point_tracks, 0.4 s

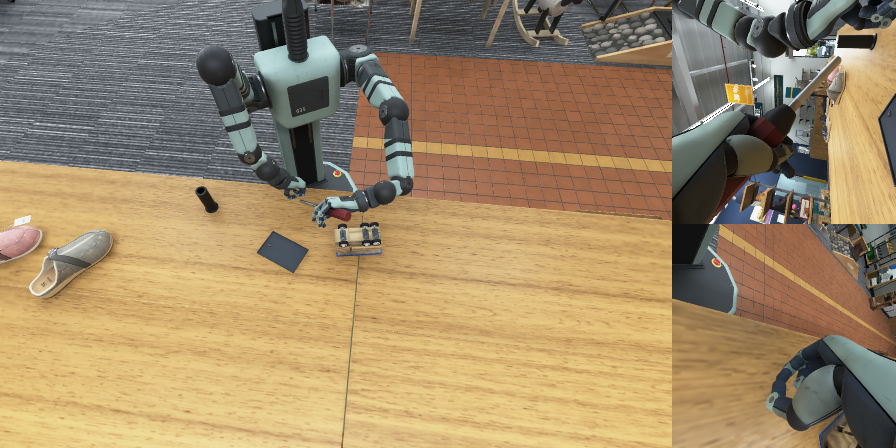R -144 -91 1115, -5 68 73, 79 -43 45, 0, tips 15 34 90, 16 44 92, 6 36 58, -9 35 51. L -41 -4 936, -58 78 24, 79 46 41, 0, tips 15 -52 100, 18 -64 105, 4 -33 102, -10 -49 102. Base. Camera 983, -1 -49 -87
0: (292.4, 169.9, 1.027)
1: (291.8, 198.3, 1.110)
2: (296.6, 196.1, 1.119)
3: (0.015, 0.034, 0.090)
4: (0.016, 0.044, 0.092)
5: (0.006, 0.036, 0.058)
6: (-0.009, 0.035, 0.051)
10: (344.8, 189.0, 0.907)
11: (323.9, 223.3, 0.940)
12: (318.4, 220.2, 0.932)
13: (0.015, -0.052, 0.100)
14: (0.018, -0.064, 0.105)
15: (0.004, -0.033, 0.102)
16: (-0.010, -0.049, 0.102)
base: (0.000, 0.000, 0.000)

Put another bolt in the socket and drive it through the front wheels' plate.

0: (298.7, 171.5, 1.007)
1: (297.7, 200.6, 1.090)
2: (302.1, 198.0, 1.100)
3: (0.015, 0.035, 0.090)
4: (0.016, 0.042, 0.090)
6: (-0.008, 0.035, 0.051)
10: (343.0, 190.0, 0.911)
11: (321.2, 223.2, 0.946)
12: (315.9, 220.1, 0.937)
13: (0.017, -0.078, 0.080)
14: (0.018, -0.057, 0.104)
15: (0.005, -0.026, 0.097)
16: (-0.010, -0.050, 0.102)
